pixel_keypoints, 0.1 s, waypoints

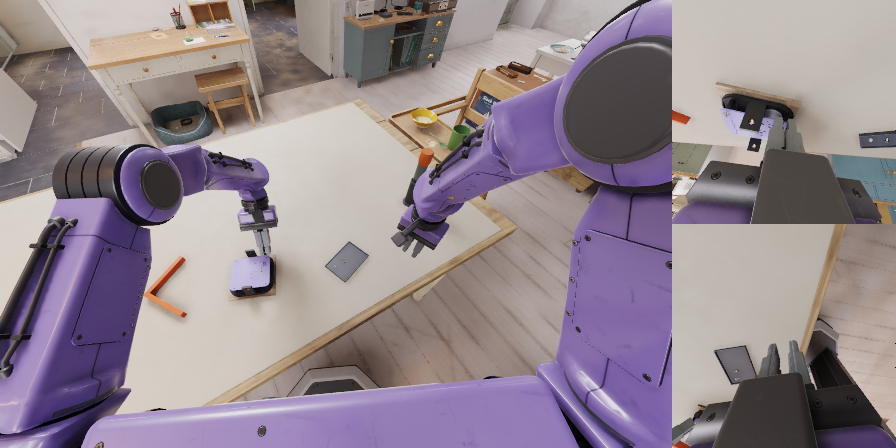R 195 63 625, 0 59 81, 77 52 -38, 16. L -201 73 692, 7 92 39, 98 -13 12, 6. Base. Camera 652, 0 -59 -80

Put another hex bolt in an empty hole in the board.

R588493499568529499580541499 L421480507432537506426538507 B500500500
